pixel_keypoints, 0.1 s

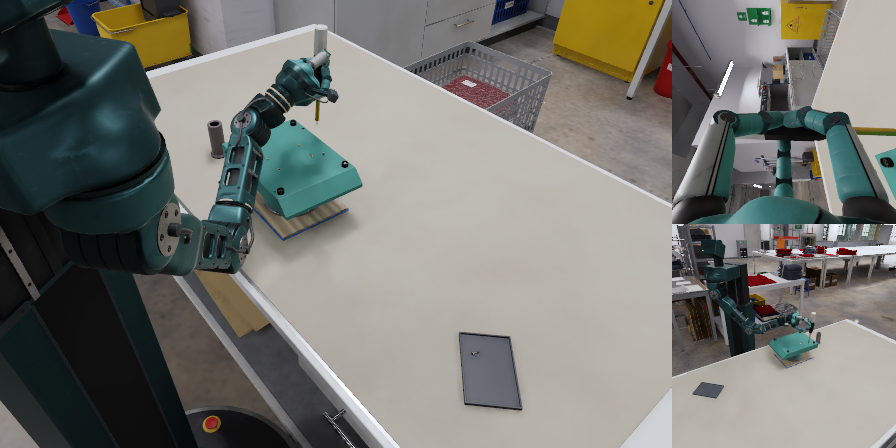R -26 -352 1149, 49 -54 68, -46 50 73, 15, tips 0 -8 144, 6 3 143, -28 16 153. Base. Camera 813, 1 -74 -67

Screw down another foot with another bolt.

R444283508473246512469256502t500504498i489493492m537478477 B500500500
